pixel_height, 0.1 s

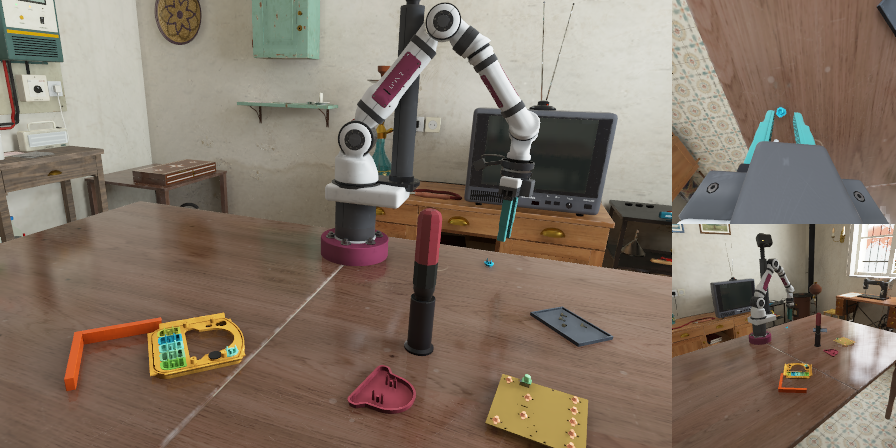R 398 330 993, -4 100 1, -60 -2 -80, 27. Camera 416, 1 30 95, 100 -2 0

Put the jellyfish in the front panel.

R503234084500500501500
